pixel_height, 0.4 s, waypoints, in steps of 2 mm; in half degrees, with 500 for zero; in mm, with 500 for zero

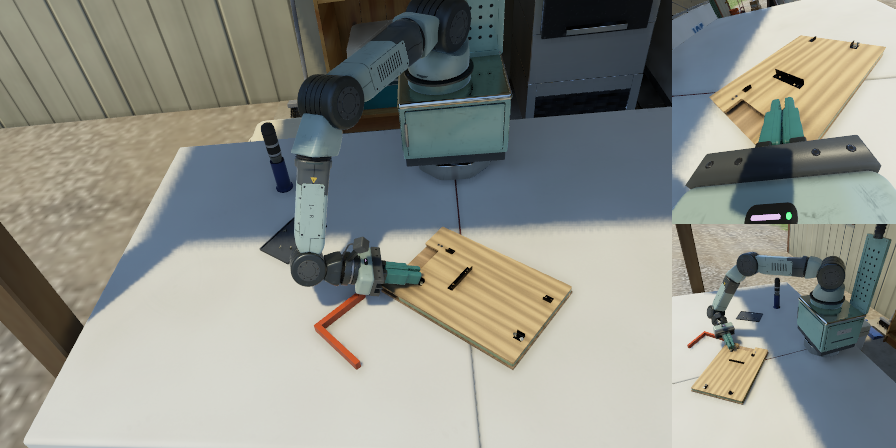R 23 849 752, 94 33 3, 4 0 -100, 6. Camera 1654, -11 67 74, 99 16 0

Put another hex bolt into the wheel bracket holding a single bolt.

R413274402500500500499
